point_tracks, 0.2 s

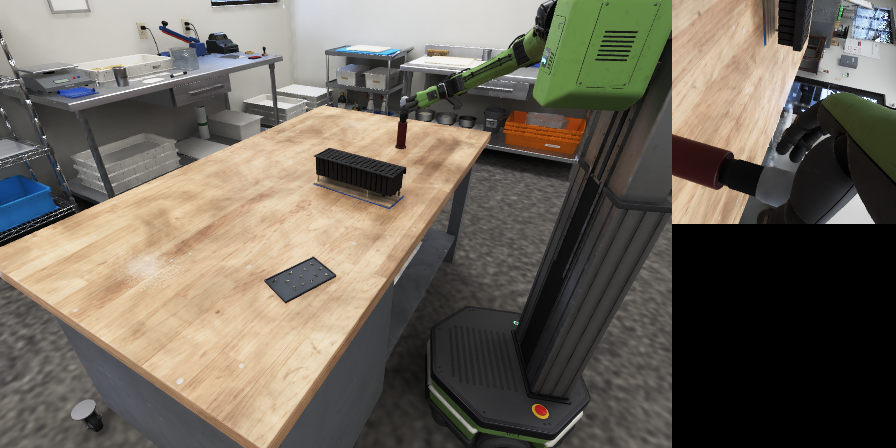R 297 -481 1556, -65 7 76, -68 40 -62, 56, tips 15 12 124, 23 82 125, 6 83 125, -10 41 66. Base. Camera 606, 0 -84 -54
0: (430.3, 98.5, 1.465)
1: (411.1, 106.0, 1.579)
2: (400.9, 109.7, 1.532)
3: (0.015, 0.012, 0.124)
4: (0.023, 0.082, 0.125)
5: (0.006, 0.083, 0.125)
6: (-0.010, 0.041, 0.066)
base: (0.000, 0.000, 0.000)

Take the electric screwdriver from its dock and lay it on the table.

0: (426.3, 98.7, 1.468)
1: (409.1, 105.9, 1.585)
2: (397.8, 109.4, 1.542)
3: (0.015, 0.011, 0.124)
4: (0.023, 0.083, 0.125)
5: (0.006, 0.082, 0.125)
base: (0.000, 0.000, -0.001)
